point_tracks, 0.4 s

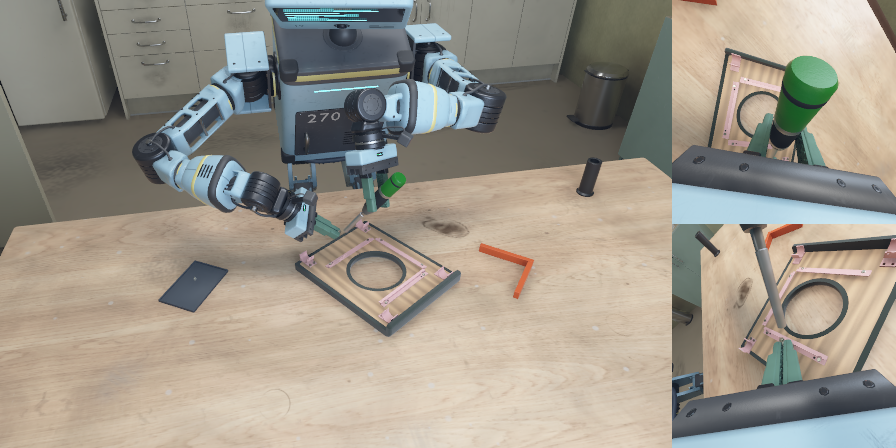R -6 19 1264, 76 42 50, -7 81 -58, 2. L 90 -43 1148, 15 97 21, -73 25 -64, 31. Base. Camera 876, -1 -80 -60
0: (292.1, 208.8, 1.204)
1: (332.9, 227.3, 1.270)
2: (332.3, 234.8, 1.257)
10: (369.6, 147.3, 1.122)
11: (369.0, 205.7, 1.132)
12: (385.0, 200.3, 1.164)
base: (0.000, 0.000, 0.000)

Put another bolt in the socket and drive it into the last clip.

0: (294.1, 210.2, 1.206)
1: (334.7, 228.8, 1.272)
2: (334.1, 235.8, 1.260)
10: (368.6, 148.5, 1.126)
11: (372.9, 205.1, 1.146)
12: (379.2, 202.9, 1.158)
